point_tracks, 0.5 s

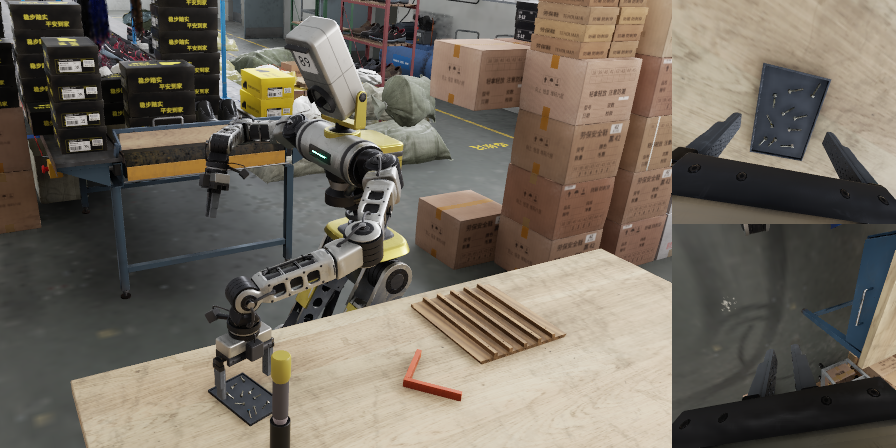R -375 -32 1899, -14 99 1, 53 9 -84, 21. L -194 334 1350, -5 92 40, 70 -25 66, 110. Base. Camera 897, 5 -92 -39
0: (215.5, 172.6, 1.897)
1: (207.5, 211.8, 1.916)
2: (212.4, 212.8, 1.882)
10: (243.1, 331.7, 1.303)
11: (267.3, 367.1, 1.393)
12: (218.7, 392.6, 1.307)
base: (0.000, 0.000, 0.000)

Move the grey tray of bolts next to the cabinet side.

0: (215.5, 172.6, 1.897)
1: (207.5, 211.8, 1.916)
2: (212.3, 212.8, 1.882)
10: (244.3, 346.7, 1.318)
11: (268.2, 380.8, 1.408)
12: (220.2, 406.9, 1.322)
